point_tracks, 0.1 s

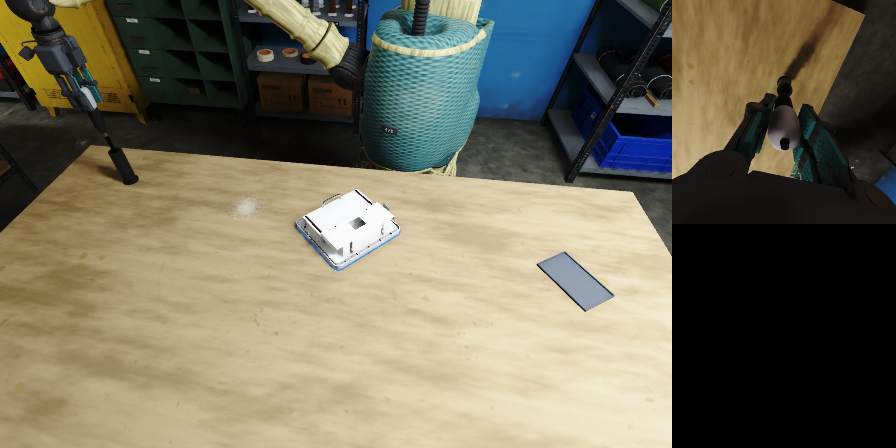R -655 -327 954, 2 67 74, 14 -73 67, 33. Base. Camera 750, -1 -68 -73
0: (58.8, 51.8, 0.866)
1: (79.3, 103.7, 0.937)
2: (91.2, 93.6, 0.972)
base: (0.000, 0.000, 0.000)

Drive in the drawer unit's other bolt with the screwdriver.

0: (49.0, 32.3, 0.833)
1: (71.7, 86.6, 0.908)
2: (82.1, 78.6, 0.936)
